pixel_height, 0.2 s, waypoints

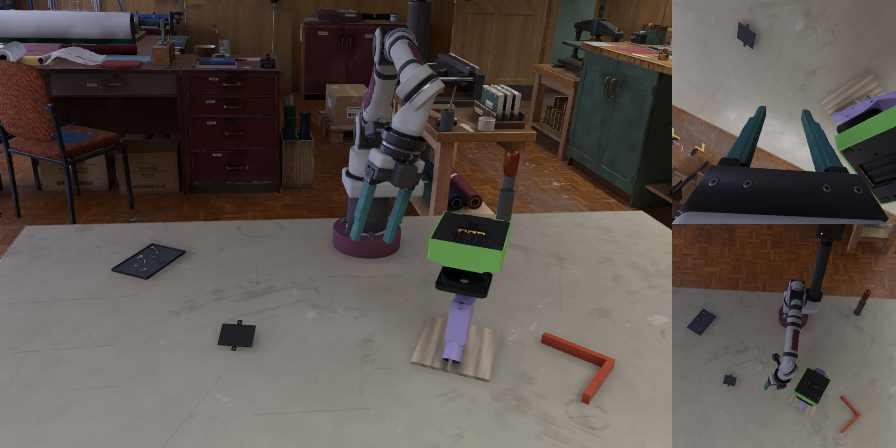R 74 422 923, -24 97 -4, 89 23 40, 52. Camera 674, 1 40 92, 100 -3 0

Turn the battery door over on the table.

R347251218504480512502
